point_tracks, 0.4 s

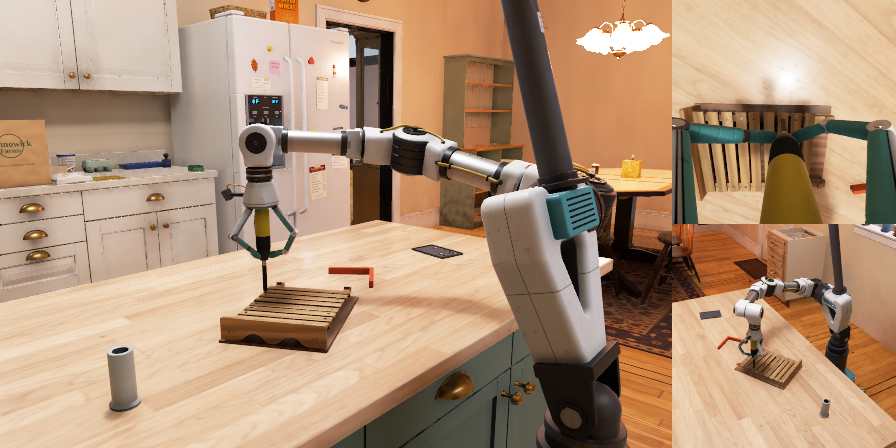R -169 99 1224, 2 97 23, 67 -18 72, 21, tips 0 -16 166, 15 10 166, -14 9 166. Base. Camera 446, -1 -98 -20
0: (260.5, 215.3, 1.196)
1: (256.4, 267.1, 1.210)
2: (269.7, 263.0, 1.239)
3: (0.000, -0.016, 0.166)
4: (0.015, 0.010, 0.166)
5: (-0.014, 0.009, 0.166)
base: (0.000, 0.000, 0.000)

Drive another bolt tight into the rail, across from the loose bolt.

0: (260.3, 215.5, 1.195)
1: (258.6, 266.6, 1.213)
2: (267.2, 263.9, 1.232)
3: (0.000, 0.002, 0.154)
4: (-0.014, -0.006, 0.143)
5: (0.012, -0.004, 0.148)
